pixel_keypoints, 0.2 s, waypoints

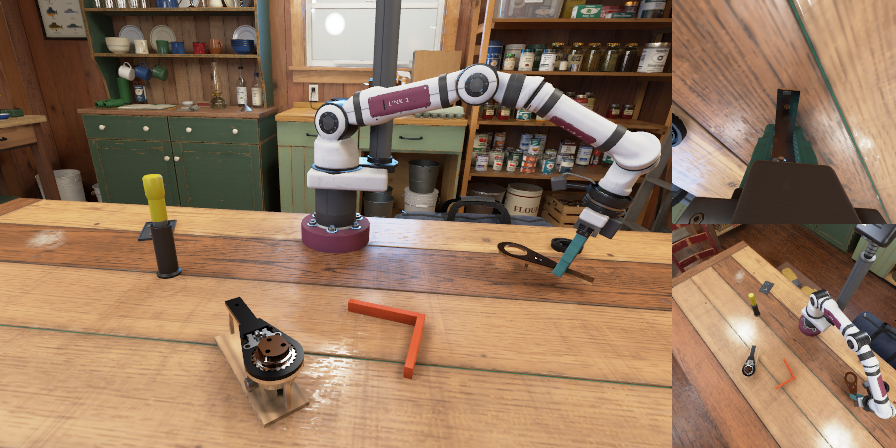R 451 86 752, -19 83 53, -69 27 -67, 23. Camera 395, 1 -93 -38

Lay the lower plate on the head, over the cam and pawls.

R754477491722551482719555504
